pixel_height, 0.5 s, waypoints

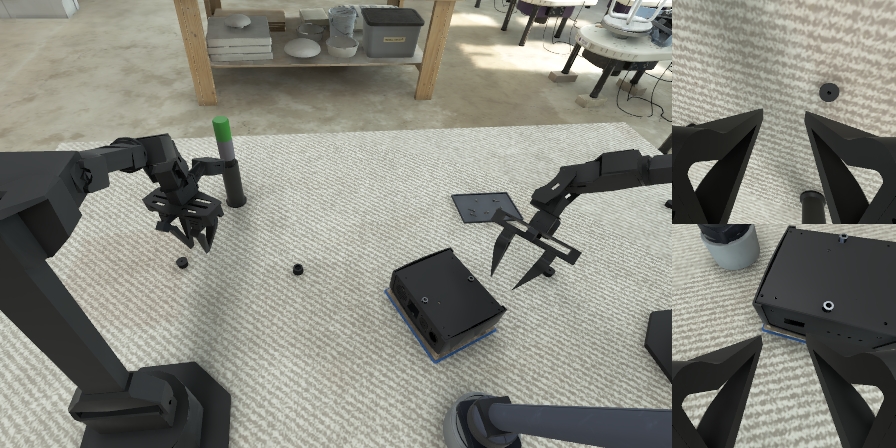R 333 546 394, -45 74 -50, -73 1 68, 40. L -235 557 461, 15 98 -11, -90 18 40, 38. Camera 625, 3 73 68, 100 -5 0

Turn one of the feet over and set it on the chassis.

R508274085500500500499 L177250046511495516498
